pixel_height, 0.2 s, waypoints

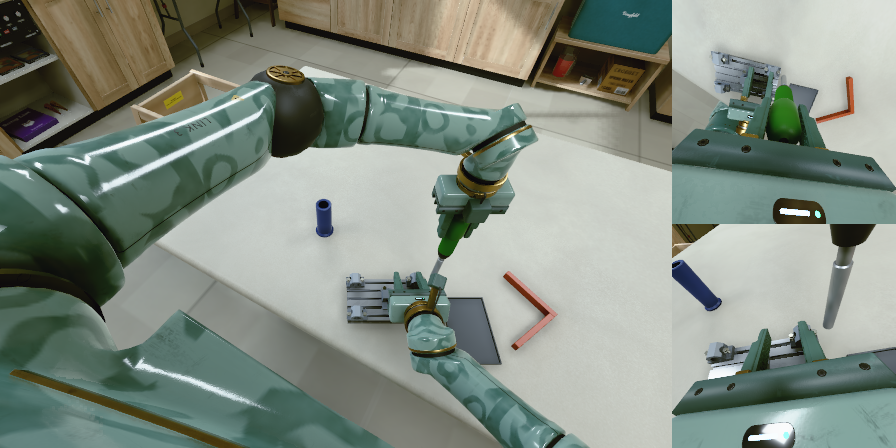R 161 657 357, 0 46 89, 100 -1 0, 39. L 218 488 365, 0 100 0, 100 0 0, 36. Base. Camera 718, 0 79 61, 100 0 0

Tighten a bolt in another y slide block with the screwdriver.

R407278058499500500500 L454229231500500500490 B500500500
